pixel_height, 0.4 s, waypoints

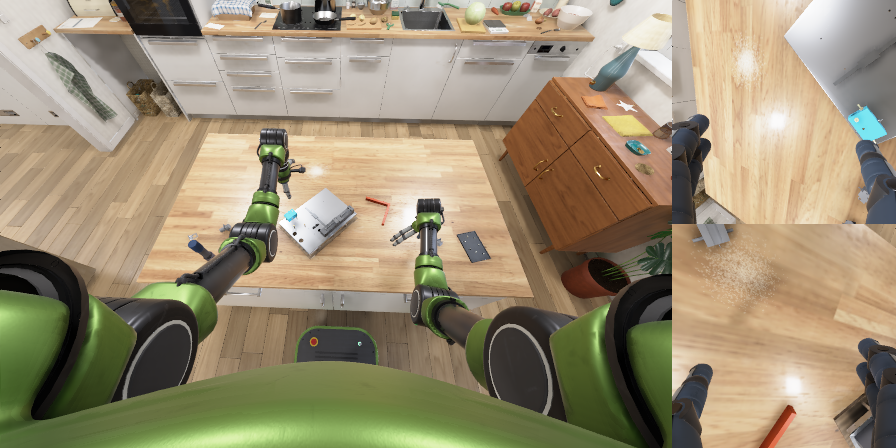R 312 882 432, -32 94 -11, -88 -34 -33, 126, tips 0 -75 146, 12 74 147, -12 74 147. L -194 719 632, 2 88 48, -3 48 -88, 126, tips 0 75 145, 12 -74 147, -12 -74 147. Base. Camera 978, 0 87 50, 100 0 0

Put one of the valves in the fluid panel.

R425255105498443471500t500500500i500500500m500500500 L289177260500500500500
